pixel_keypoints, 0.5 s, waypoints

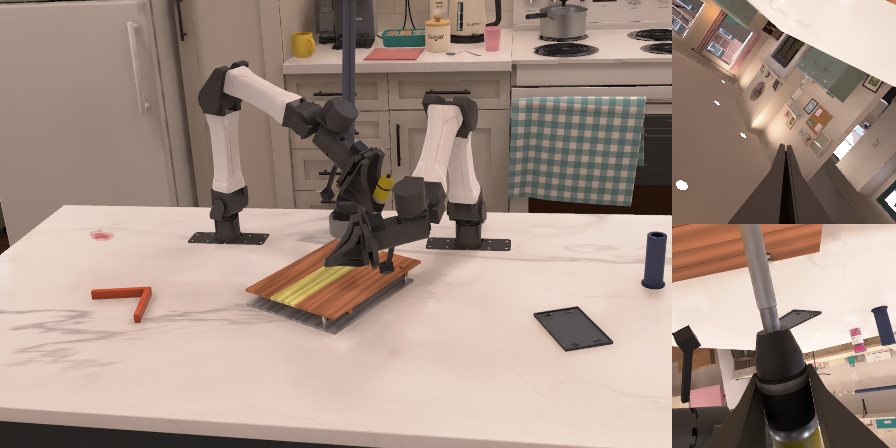R 83 -39 1938, 69 68 -25, 60 -33 73, 32. L -12 75 1729, -97 25 -8, 24 73 -64, 1. Camera 1634, -6 -92 -38

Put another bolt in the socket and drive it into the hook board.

R499417500531477501543467499 L537528518477541530478533529
